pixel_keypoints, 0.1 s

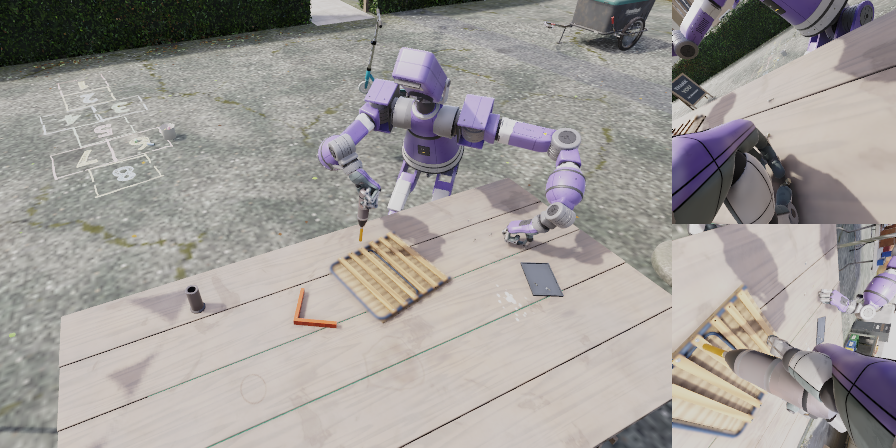R 92 -33 1343, -8 98 -19, 92 15 37, 0, tips 70 93 79, 21 38 85, 5 39 74, -12 43 47. L 658 75 1556, 1 77 64, 82 36 -45, 4, tips 17 -33 106, 18 -61 108, 7 -44 71, -10 -40 66. Base. Camera 1063, -1 -76 -64

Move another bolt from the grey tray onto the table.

R530429499525482500531483500t494503502i500498495m500500493r499503499 L684490499681531497671525501t500500500i500500500m499500502r500500501 B500500500
